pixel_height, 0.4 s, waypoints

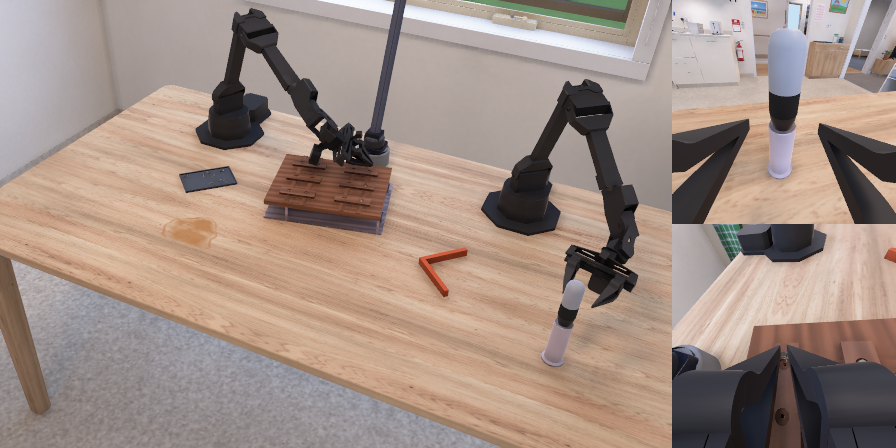R 131 990 1648, 75 66 1, -10 12 -99, 6. L 545 943 1066, -63 29 -72, -75 0 66, 62. Camera 1085, 2 59 81, 100 -4 0

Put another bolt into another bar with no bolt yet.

R367163091500500500494 L579296142500500500500
